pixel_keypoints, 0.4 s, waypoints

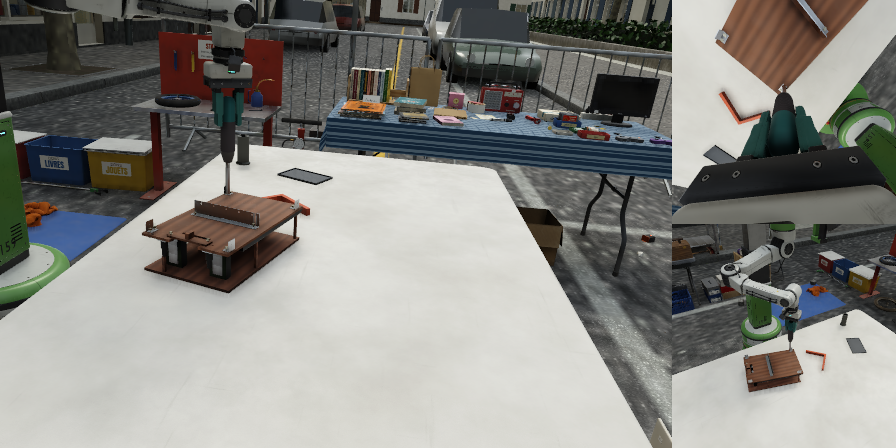R -241 -233 1236, -8 93 37, -87 12 -48, 33. Base. Camera 1266, 7 -93 -36

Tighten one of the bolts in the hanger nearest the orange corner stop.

R392265502396347495387347508
